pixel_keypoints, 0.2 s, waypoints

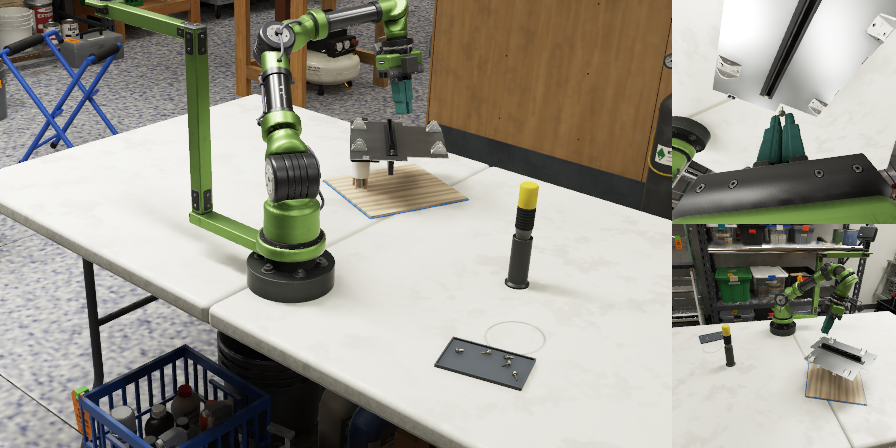R 150 -256 2019, 12 97 23, 81 -23 54, 6. Camera 1618, 3 -90 -43

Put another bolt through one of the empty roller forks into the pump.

R574230492578313495583310494
